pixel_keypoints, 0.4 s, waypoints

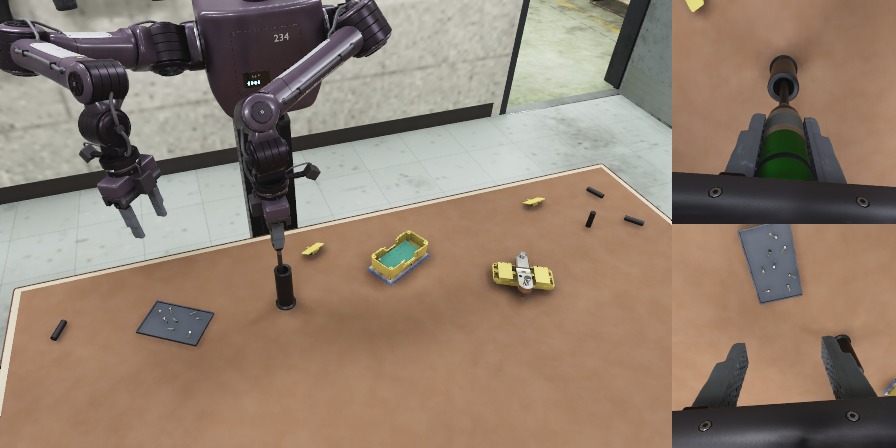R -366 -6 1062, 17 79 59, 38 -61 70, 60. L -125 27 1144, 1 76 65, 30 62 -73, 29. Base. Camera 1736, -1 -76 -65

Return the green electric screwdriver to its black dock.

R290417500 L437481533444550540442541521
